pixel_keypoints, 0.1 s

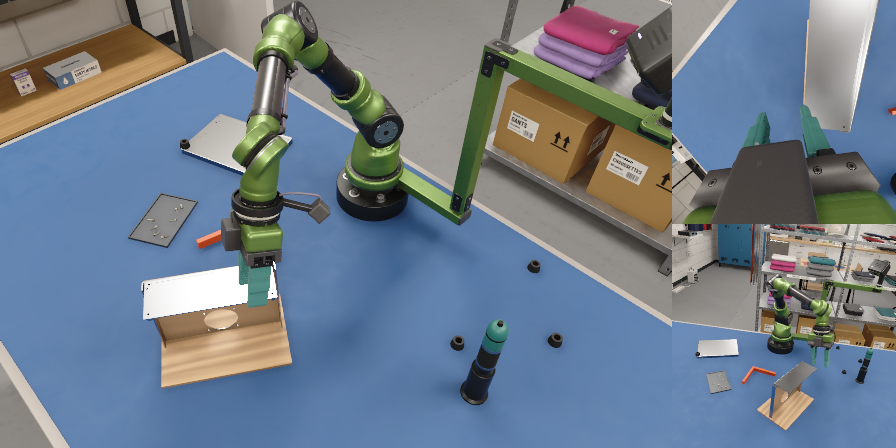R -123 93 825, -12 86 50, -37 -51 78, 44. Camera 913, 1 -69 -72

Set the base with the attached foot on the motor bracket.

R394459534399580532390546530
